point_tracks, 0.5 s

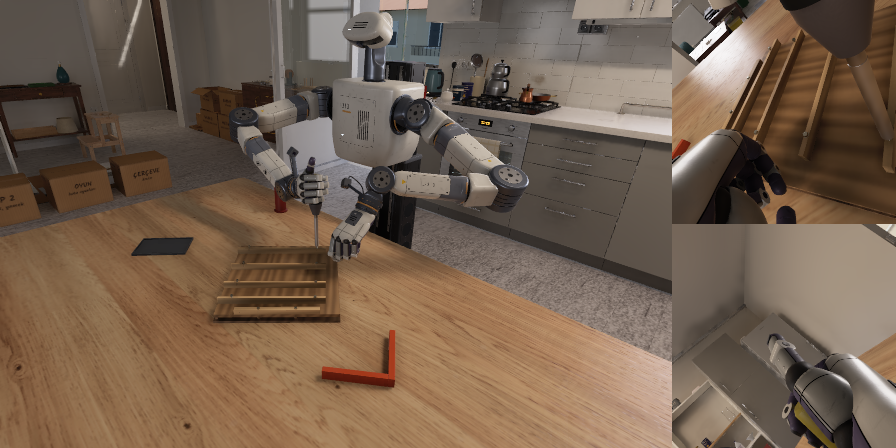R -1 -109 987, 91 1 -40, -40 13 -91, 0, tips 66 94 80, 21 40 80, 5 39 79, -11 38 77, -29 45 75. L 24 94 1017, -1 90 43, 71 -29 64, 3, tips 17 -34 106, 18 -60 108, 6 -43 75, -10 -40 66, -21 -39 59. Base. Camera 564, 1 -90 -43
0: (293.1, 181.4, 1.035)
1: (336.1, 179.6, 0.996)
2: (332.9, 179.8, 0.978)
3: (0.066, 0.094, 0.080)
4: (0.021, 0.040, 0.080)
5: (0.005, 0.039, 0.079)
6: (-0.011, 0.038, 0.077)
7: (-0.029, 0.045, 0.075)
10: (345.2, 217.1, 0.966)
11: (347.2, 257.5, 1.024)
12: (341.0, 260.6, 1.010)
13: (0.017, -0.034, 0.106)
14: (0.018, -0.060, 0.108)
15: (0.006, -0.043, 0.075)
16: (-0.010, -0.040, 0.066)
17: (-0.021, -0.039, 0.059)
base: (0.000, 0.000, 0.000)

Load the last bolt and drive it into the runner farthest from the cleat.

0: (293.0, 183.1, 1.037)
1: (335.9, 181.2, 0.997)
2: (332.7, 181.4, 0.979)
3: (0.065, 0.095, 0.081)
4: (0.022, 0.039, 0.077)
5: (0.005, 0.039, 0.073)
6: (-0.012, 0.039, 0.072)
7: (-0.029, 0.045, 0.074)
10: (345.1, 217.2, 0.966)
11: (347.1, 257.6, 1.024)
12: (341.0, 260.7, 1.010)
14: (0.018, -0.060, 0.107)
15: (0.006, -0.044, 0.074)
17: (-0.022, -0.039, 0.059)
